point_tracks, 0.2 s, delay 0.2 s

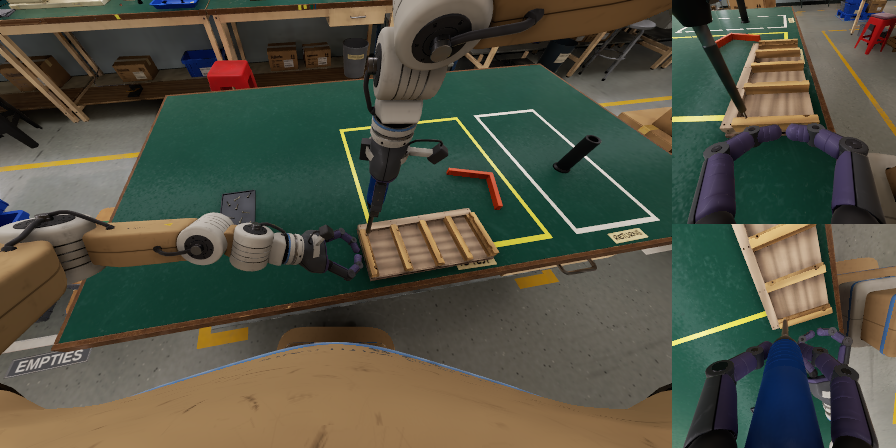R 78 -48 444, 0 54 84, -18 83 -53, 25, tips 0 -20 146, 0 22 146. L 56 68 509, 87 12 48, 18 83 -53, 4, tips 0 10 130, 0 -10 131. Base. Head 0 57. Camera 515, 0 -54 -84
0: (386.0, 149.9, 0.343)
1: (375.0, 190.5, 0.456)
2: (373.1, 208.0, 0.433)
3: (0.000, -0.020, 0.146)
4: (0.000, 0.022, 0.146)
10: (310.8, 249.5, 0.451)
11: (360.7, 257.7, 0.502)
12: (358.2, 248.2, 0.515)
13: (0.000, 0.010, 0.130)
14: (0.000, -0.010, 0.131)
base: (0.000, 0.000, 0.000)
head: (0.001, 0.996)

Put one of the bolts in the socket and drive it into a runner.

0: (385.3, 152.1, 0.346)
1: (374.3, 194.6, 0.455)
2: (373.1, 206.2, 0.440)
3: (0.000, 0.007, 0.132)
4: (0.000, -0.018, 0.123)
